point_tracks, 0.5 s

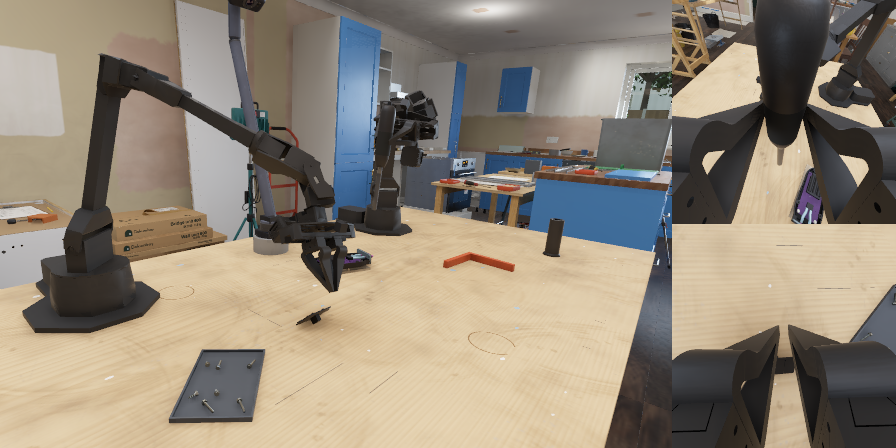R -9 102 650, 20 96 -19, -67 -1 -74, 8. L 103 -175 820, -59 51 -63, -80 -25 55, 32. Camera 337, 4 -97 -23
0: (315.8, 215.5, 0.673)
1: (335.3, 283.3, 0.660)
2: (324.0, 285.1, 0.639)
10: (410.3, 120.6, 0.895)
11: (373.2, 138.6, 0.834)
12: (394.6, 141.9, 0.806)

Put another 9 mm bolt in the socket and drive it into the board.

0: (295.5, 231.6, 0.577)
1: (300.2, 312.4, 0.581)
2: (283.8, 314.0, 0.563)
10: (410.4, 120.6, 0.895)
11: (374.2, 138.7, 0.833)
12: (393.6, 141.7, 0.807)
